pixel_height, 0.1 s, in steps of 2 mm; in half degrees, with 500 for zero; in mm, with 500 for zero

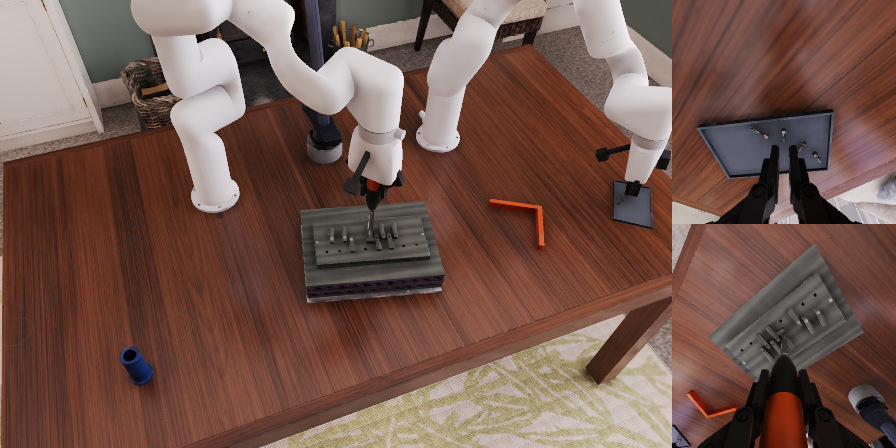R 83 846 799, 0 100 -1, -85 1 52, 30. L 781 1053 1003, 14 99 -7, 44 0 90, 10. Camera 1861, 0 77 64, 100 -1 0

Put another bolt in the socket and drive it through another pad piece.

R373186508500500500470 L632185403500500500500
